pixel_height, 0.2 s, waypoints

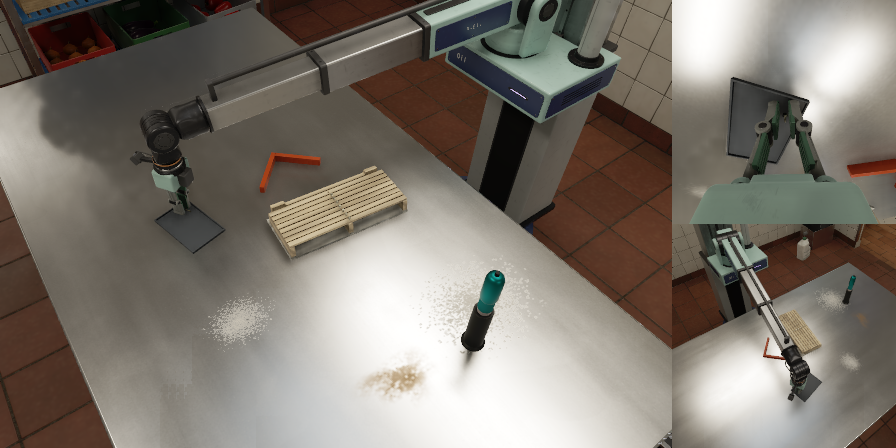R -375 969 915, -1 100 0, 37 0 93, 12. Base. Camera 987, 0 75 66, 100 0 0

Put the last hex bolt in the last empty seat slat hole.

R181205016500500500494
